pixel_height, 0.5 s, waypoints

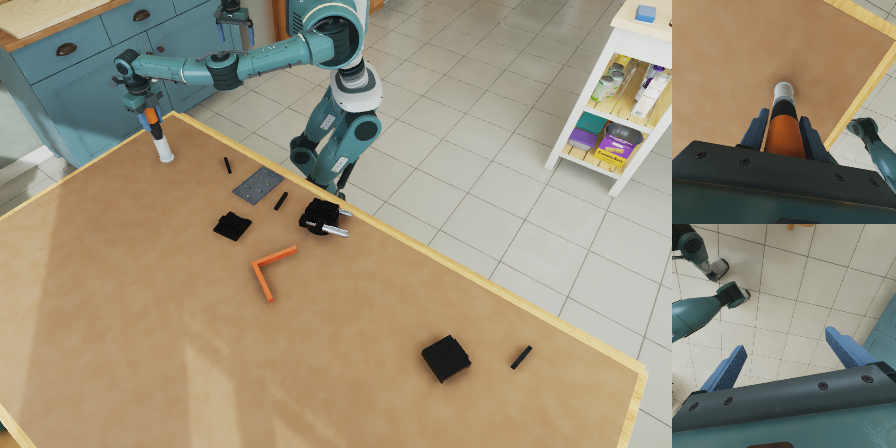R -384 857 1637, 0 100 0, -98 0 19, 110. L -584 870 1134, 0 100 0, 48 0 88, 42. Base. Camera 1019, 0 77 64, 100 0 0

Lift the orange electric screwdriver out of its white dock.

R236039162 L151119162500500500484 B500500500
